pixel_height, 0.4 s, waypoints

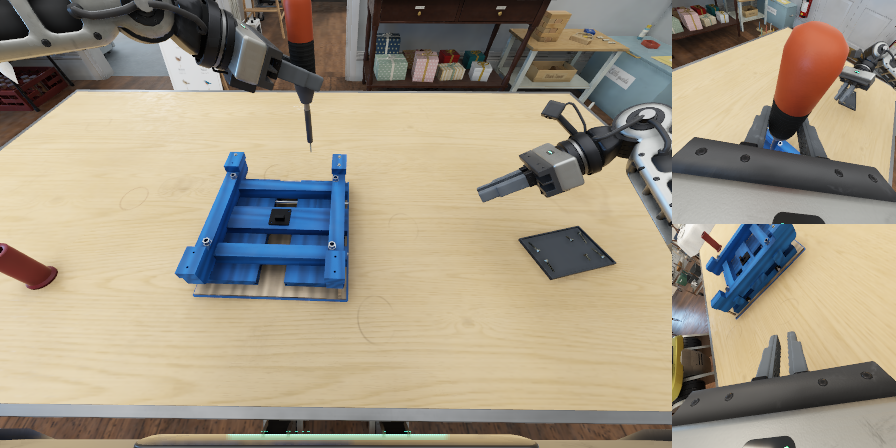R 279 346 343, -78 62 2, 32 38 87, 12. L -44 177 429, 76 50 42, 49 -1 -87, 36. Base. Head 0 52. Camera 457, 0 79 61, 100 0 0

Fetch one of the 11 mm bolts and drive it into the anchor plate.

R534213090477525460500 L259072277501499500490
